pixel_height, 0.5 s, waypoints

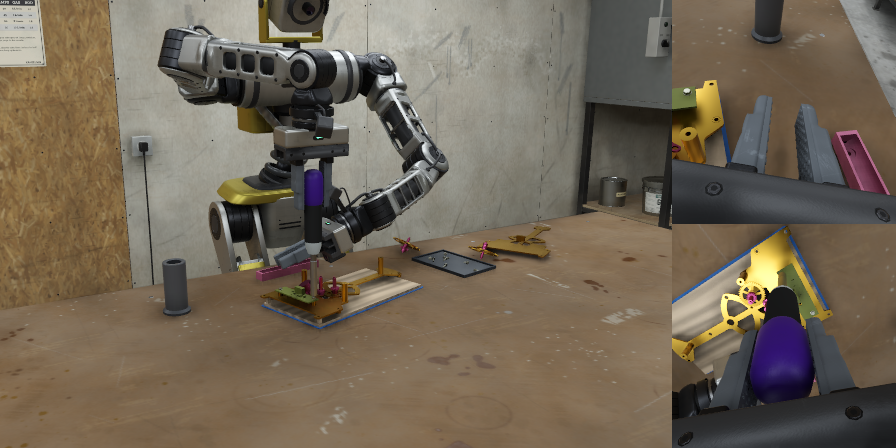R -41 251 1106, -2 100 3, -88 0 -47, 34. L -100 394 1238, -86 34 -38, -38 8 92, 20. Base. Camera 450, 0 25 97, 100 1 0

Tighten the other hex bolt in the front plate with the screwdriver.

R310200199500500500466 L283259056 B500500500
